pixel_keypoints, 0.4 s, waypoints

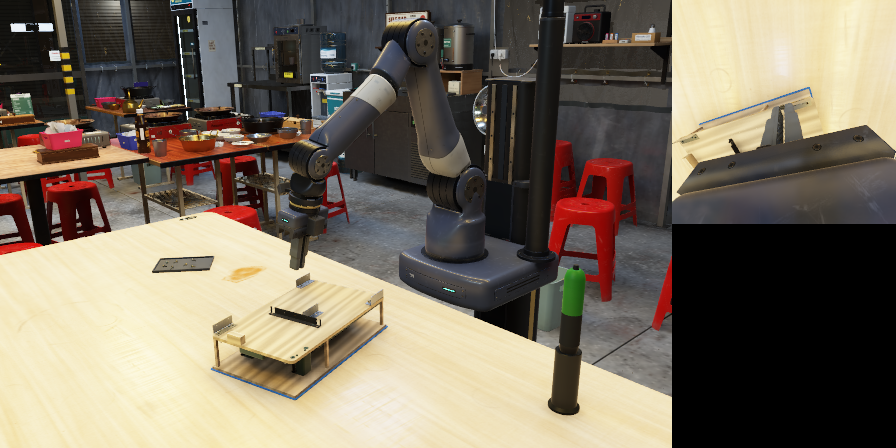R -81 81 1297, -14 93 34, 60 -19 78, 6. Base. Camera 1332, -3 -96 -29

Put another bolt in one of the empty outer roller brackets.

R473487489465568494470564491 B500500500
